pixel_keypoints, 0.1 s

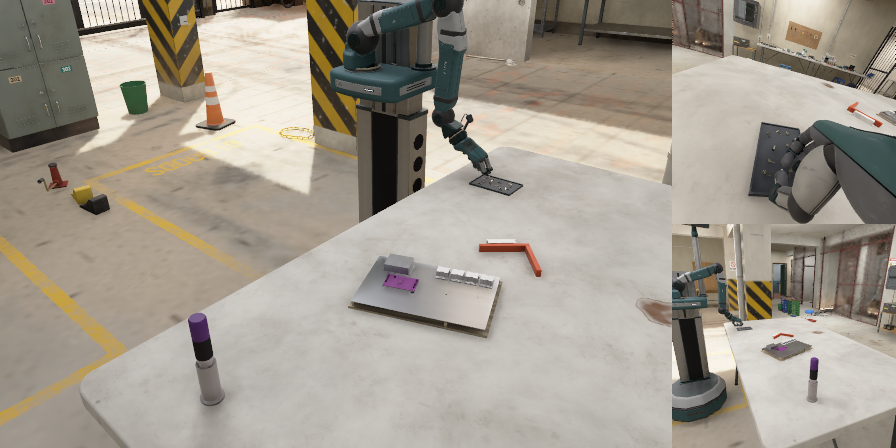R 499 -172 1927, 41 71 58, 40 43 -81, 1, tips 17 35 107, 18 59 108, 7 44 74. Base. Camera 815, -4 -88 -48

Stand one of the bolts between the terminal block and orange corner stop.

R637381500644421501648425501t500500499i500500501m500500500 B500500500
